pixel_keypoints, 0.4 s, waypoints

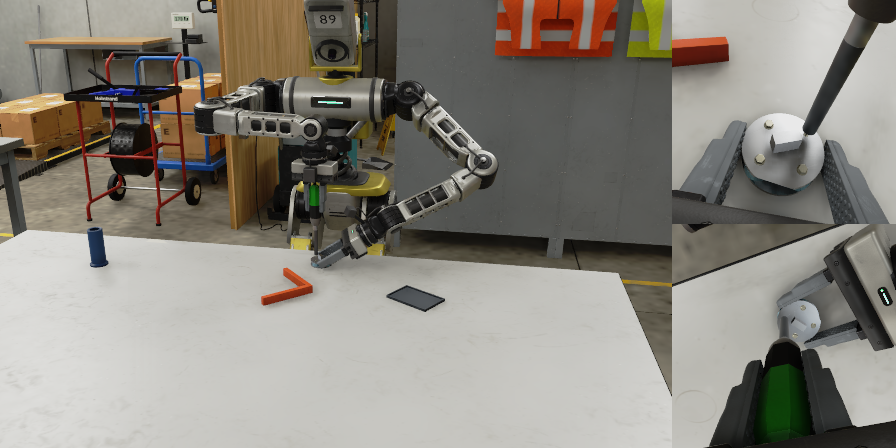R -54 -45 1766, 1 94 33, 95 9 -29, 27. L -35 93 1798, -86 50 13, -4 -32 95, 55. Base. Camera 697, -1 -94 -33

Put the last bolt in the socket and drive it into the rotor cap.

R478410501475477499482477504 L524517500486544497486557503 B500500500
